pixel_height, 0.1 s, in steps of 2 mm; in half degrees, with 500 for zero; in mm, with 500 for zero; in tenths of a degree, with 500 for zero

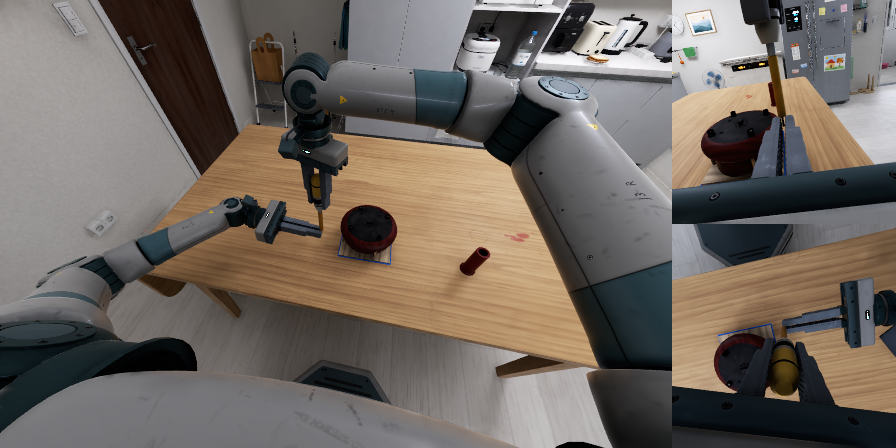R -42 397 394, 0 100 1, -85 0 53, 29. L -52 529 396, 97 12 -20, -20 0 -98, 5. Base. Camera 1438, 0 78 63, 100 0 0

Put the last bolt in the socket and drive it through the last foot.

R318200520500500500490 L317231455500500500511 B500500500
